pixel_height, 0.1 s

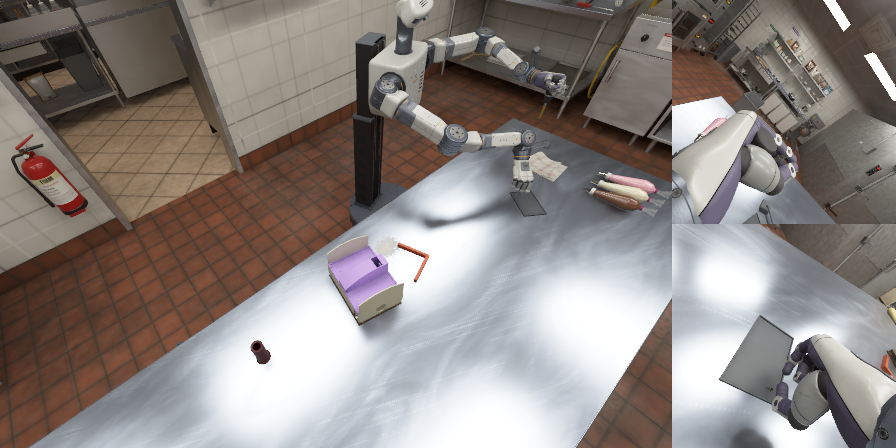R 743 1035 1064, 0 100 0, 0 0 -100, 3, tips 18 34 106, 18 60 108, 7 43 74, -10 40 66, -21 39 59. L 869 694 1296, -25 -3 -97, -97 5 24, 0, tips 18 -32 122, 21 -41 122, 5 -34 117, -10 -39 74, -22 -38 72. Base. Camera 1075, -5 75 66, 100 7 0

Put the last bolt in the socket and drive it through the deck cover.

R517190033500501500500t500500500i500500500m500500500r500500499l500500500 L558087382501500500500t504482494i494516490m500501500r500499492l500498488 B500500500
